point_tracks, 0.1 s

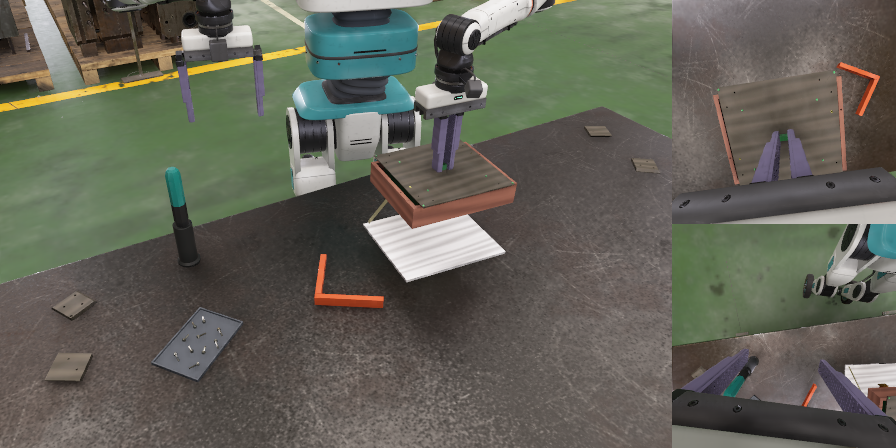R -225 -229 1205, 0 80 59, 98 -12 16, 128. L 214 -122 1181, 0 80 60, -92 23 -31, 14. Base. Camera 802, 0 -81 -59
0: (218.1, 53.4, 1.134)
1: (188.0, 114.0, 1.193)
2: (261.2, 107.5, 1.217)
10: (448.5, 107.2, 1.109)
11: (434.4, 164.0, 1.176)
12: (449.3, 160.5, 1.186)
base: (0.000, 0.000, 0.000)

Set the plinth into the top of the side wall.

10: (448.4, 106.9, 1.109)
11: (430.2, 165.0, 1.172)
12: (453.8, 159.4, 1.189)
